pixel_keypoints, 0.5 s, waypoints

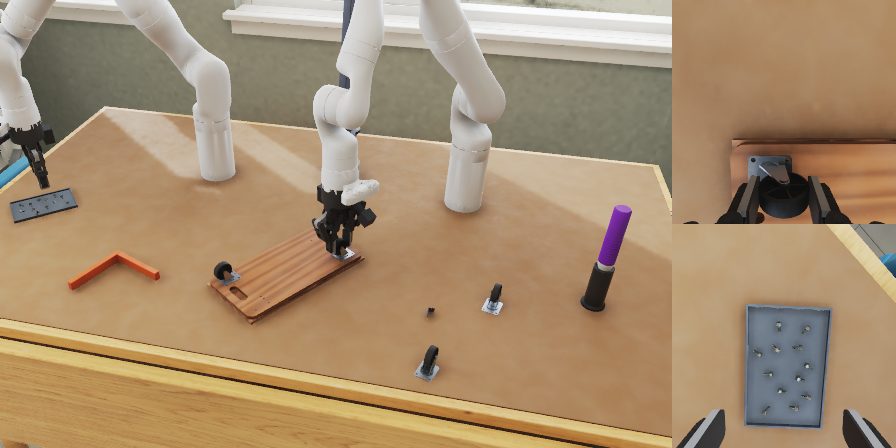R -722 -118 1522, -1 82 58, -54 -49 69, 85. L 7 34 1347, 0 82 57, -74 38 -55, 38. Camera 868, 0 -82 -57

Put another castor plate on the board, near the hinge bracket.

R192360500210441500201413500 L503455504494532505510520500
